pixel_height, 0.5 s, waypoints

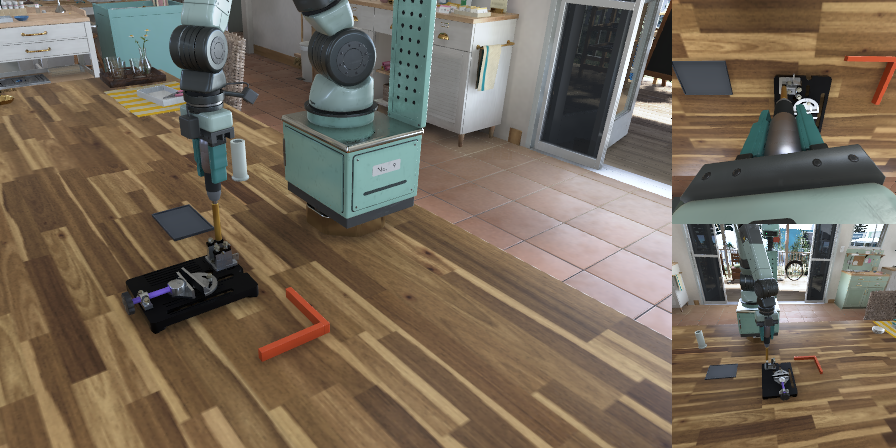R -229 399 942, -1 100 0, 72 1 -69, 35. Camera 613, 0 47 88, 100 -1 0

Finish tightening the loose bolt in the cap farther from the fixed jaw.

R211173210500501499465
